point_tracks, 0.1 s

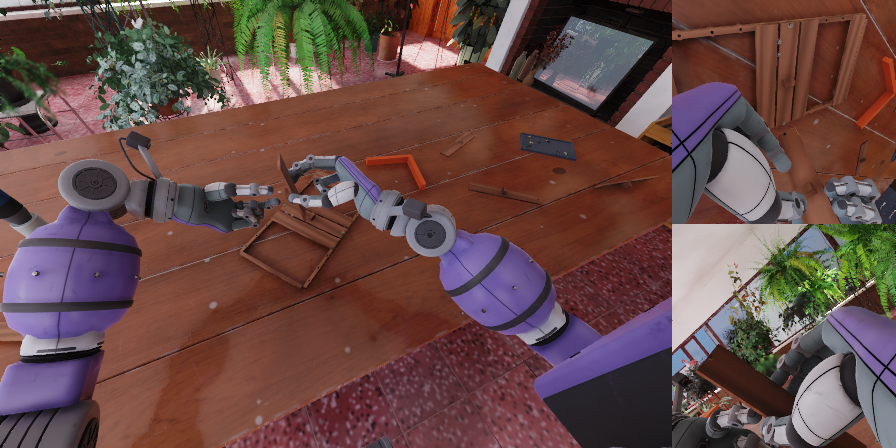R -65 -59 433, -98 17 6, -13 -91 39, 27, tips 16 28 124, 24 69 125, 6 69 125, -10 42 58. L -114 -46 449, 99 -16 -2, -8 -40 -91, 11, tips 15 -28 125, 15 -65 125, 6 -43 74, -10 -40 66. Base. Head -23 50. Camera 480, 0 -64 -77
0: (367.9, 173.2, 0.426)
1: (296.3, 199.1, 0.424)
2: (294.2, 174.7, 0.442)
3: (0.016, 0.028, 0.124)
4: (0.024, 0.069, 0.125)
5: (0.006, 0.069, 0.125)
6: (-0.010, 0.042, 0.058)
10: (198.7, 207.4, 0.451)
11: (264.8, 191.4, 0.434)
12: (270.6, 200.4, 0.463)
13: (0.015, -0.028, 0.125)
14: (0.015, -0.065, 0.125)
15: (0.006, -0.043, 0.074)
16: (-0.010, -0.040, 0.066)
base: (0.000, 0.000, 0.000)
head: (-0.404, 0.873)

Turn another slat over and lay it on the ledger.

0: (367.9, 173.2, 0.426)
1: (296.0, 195.2, 0.427)
2: (294.5, 178.4, 0.439)
3: (0.016, 0.035, 0.122)
4: (0.023, 0.067, 0.124)
5: (0.006, 0.065, 0.123)
6: (-0.010, 0.041, 0.058)
10: (201.9, 207.7, 0.451)
11: (268.0, 190.8, 0.434)
12: (273.7, 199.8, 0.463)
16: (-0.010, -0.040, 0.065)
